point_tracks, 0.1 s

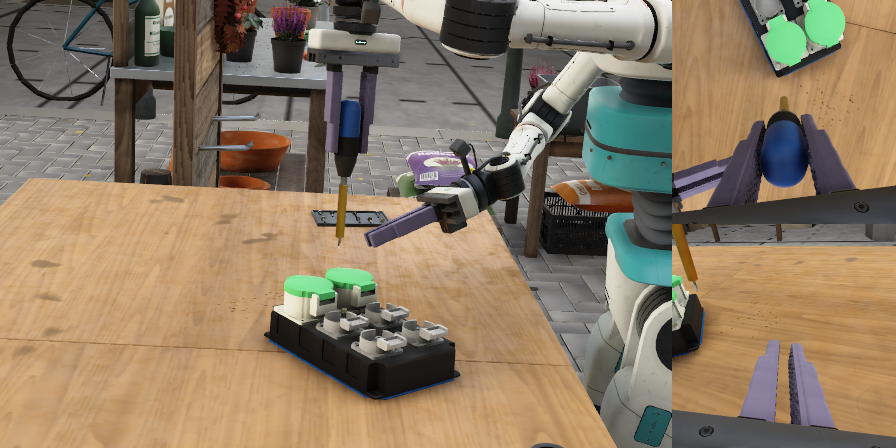R 65 23 1853, -87 39 -29, -34 -5 94, 11. L 16 -118 1668, -7 98 18, -93 0 -37, 36. Base. Camera 1363, 6 -96 -27
0: (435.5, 208.9, 1.888)
1: (377.6, 237.5, 1.839)
2: (370.6, 236.3, 1.868)
10: (351.9, 62.3, 1.647)
11: (328.2, 142.9, 1.657)
12: (363.2, 144.0, 1.678)
base: (0.000, 0.000, 0.000)

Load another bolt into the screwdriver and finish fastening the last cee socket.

0: (432.2, 197.7, 1.909)
1: (376.5, 230.4, 1.862)
2: (370.8, 231.3, 1.892)
10: (339.1, 61.1, 1.609)
11: (325.9, 144.1, 1.619)
12: (339.1, 144.9, 1.626)
